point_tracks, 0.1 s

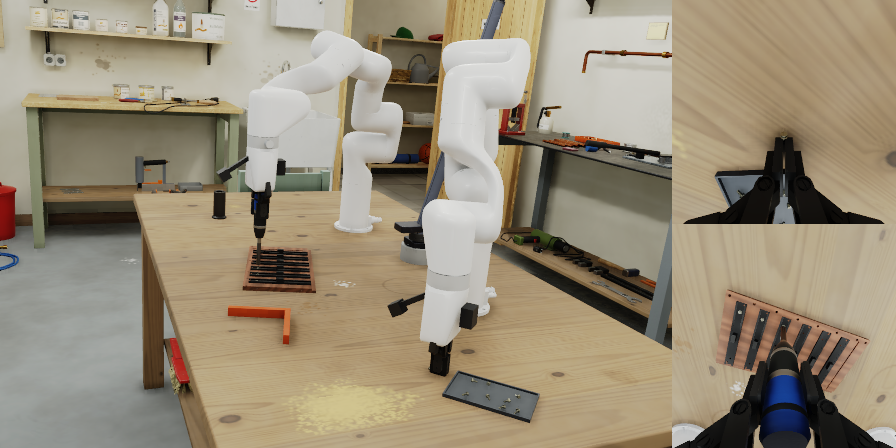R -187 -42 1550, -8 96 28, -41 -28 87, 31. L 191 251 1155, -5 97 25, 49 -20 85, 2. Camera 560, 7 -96 -27
0: (261.2, 157.7, 1.517)
1: (262.2, 208.6, 1.527)
2: (255.8, 203.2, 1.572)
10: (445.3, 298.6, 1.124)
11: (441.3, 357.7, 1.164)
12: (437.2, 362.2, 1.146)

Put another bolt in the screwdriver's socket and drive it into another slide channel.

0: (261.4, 155.7, 1.515)
1: (260.3, 205.0, 1.540)
2: (257.9, 202.9, 1.557)
10: (445.3, 295.7, 1.124)
11: (441.3, 355.1, 1.163)
12: (437.5, 359.3, 1.146)
